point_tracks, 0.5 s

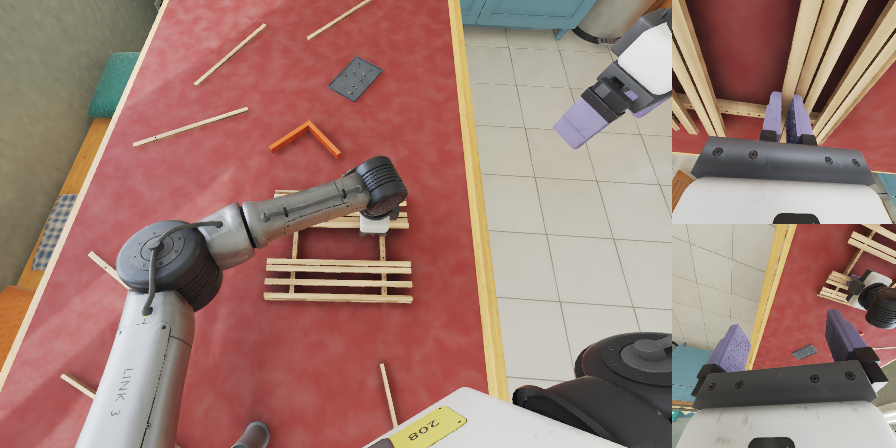R 325 -131 350, 0 36 93, -90 41 -16, 94. L 75 -1 644, 1 37 93, 2 -93 37, 11. Base. Head -26 69. Camera 639, 0 -36 -93
0: (732.0, 9.4, 0.238)
1: (639.5, 97.7, 0.359)
2: (568.8, 131.1, 0.340)
10: (375.0, 198.7, 0.533)
11: (368.6, 216.3, 0.650)
12: (368.9, 229.2, 0.639)
base: (0.000, 0.000, 0.000)
head: (-0.459, 1.200)

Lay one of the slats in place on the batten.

10: (375.0, 198.7, 0.533)
11: (368.6, 213.2, 0.653)
12: (369.0, 232.4, 0.636)
